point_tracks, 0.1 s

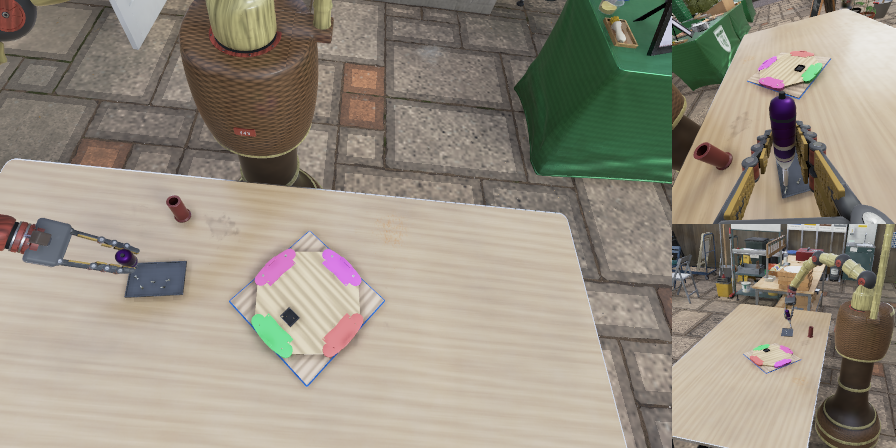R -496 84 825, 73 29 62, -12 94 -30, 34. Base. Camera 959, 8 -44 -89
0: (63.8, 245.5, 0.751)
1: (128.7, 247.4, 0.833)
2: (121.7, 269.5, 0.816)
base: (0.000, 0.000, 0.000)

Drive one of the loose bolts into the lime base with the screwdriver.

0: (74.0, 253.5, 0.741)
1: (135.8, 256.1, 0.833)
2: (130.9, 273.0, 0.823)
